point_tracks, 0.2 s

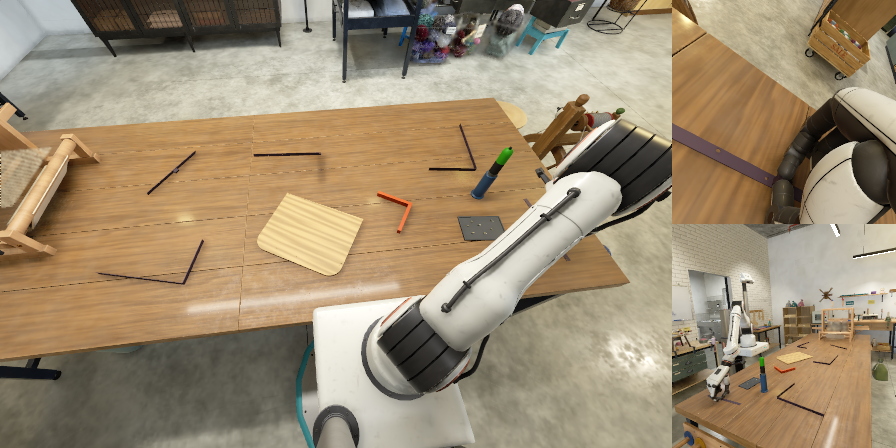R 736 22 916, 0 53 85, 100 -7 4, 0, tips 25 54 154, 27 77 157, 9 64 89, -14 61 80, -31 59 72. Base. Camera 789, 0 -53 -85
0: (573.2, 209.6, 0.814)
1: (544.2, 229.7, 0.915)
2: (549.7, 229.3, 0.916)
3: (0.025, 0.054, 0.154)
4: (0.027, 0.077, 0.157)
5: (0.009, 0.064, 0.089)
6: (-0.014, 0.061, 0.080)
7: (-0.031, 0.059, 0.072)
base: (0.000, 0.000, 0.000)

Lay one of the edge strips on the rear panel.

0: (575.3, 207.7, 0.807)
1: (545.7, 228.2, 0.908)
2: (551.3, 227.8, 0.909)
3: (0.026, 0.061, 0.151)
4: (0.028, 0.069, 0.152)
6: (-0.014, 0.060, 0.080)
7: (-0.030, 0.059, 0.072)
